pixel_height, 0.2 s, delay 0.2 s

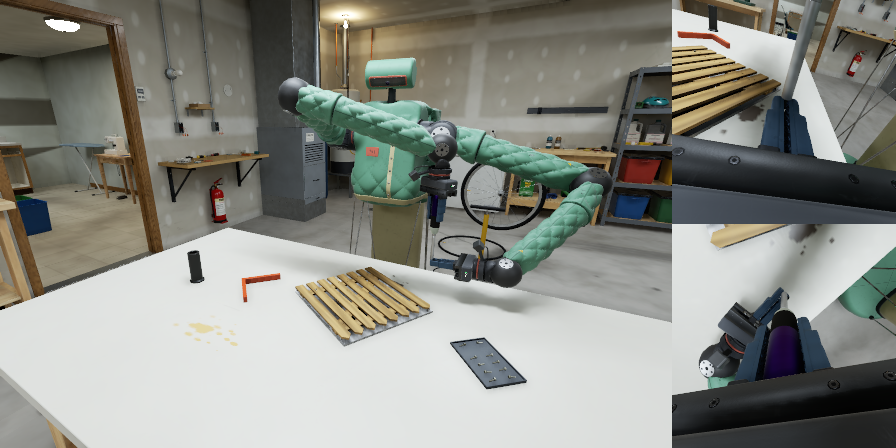R 311 292 981, 0 100 0, -45 0 89, 29. L 321 447 977, -87 6 50, 50 0 87, 3. Base. Camera 539, 0 31 95, 100 0 0

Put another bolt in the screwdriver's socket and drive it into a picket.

R434216245500500500490 L433261093500500501501 B500500500
